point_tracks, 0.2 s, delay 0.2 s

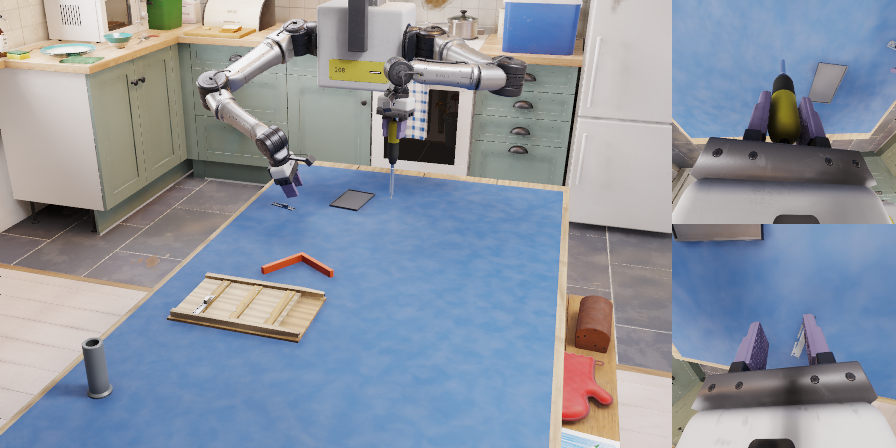R -129 -111 2237, 35 76 54, -20 63 -75, 45. L 164 -259 2064, -4 93 36, -88 -21 44, 32. Base. Camera 877, 0 -91 -41
0: (277.7, 155.2, 2.172)
1: (295.6, 180.8, 2.262)
2: (290.4, 193.2, 2.213)
10: (395.9, 89.4, 2.021)
11: (384.6, 130.2, 2.075)
12: (401.2, 133.0, 2.053)
base: (0.000, 0.000, 0.000)

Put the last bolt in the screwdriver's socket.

0: (279.6, 147.2, 2.182)
1: (290.2, 179.7, 2.260)
2: (278.5, 187.9, 2.211)
10: (407.5, 91.0, 2.008)
11: (401.1, 132.9, 2.056)
12: (407.6, 133.9, 2.047)
